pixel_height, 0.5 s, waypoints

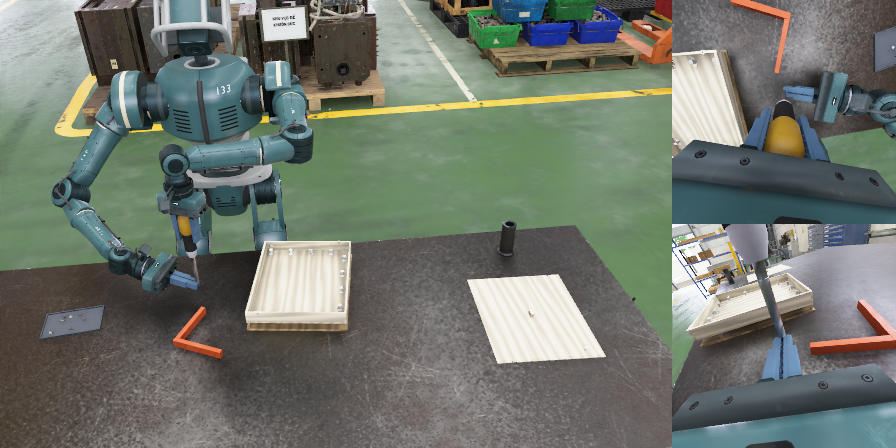R -415 972 1218, 94 25 -21, -22 0 -98, 2. L -403 818 1217, -1 100 -2, -94 -1 35, 36. Base. Camera 1035, -2 55 84, 100 4 0

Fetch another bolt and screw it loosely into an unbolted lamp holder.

R194283060500500501508 L187235218501500500464 B500500500
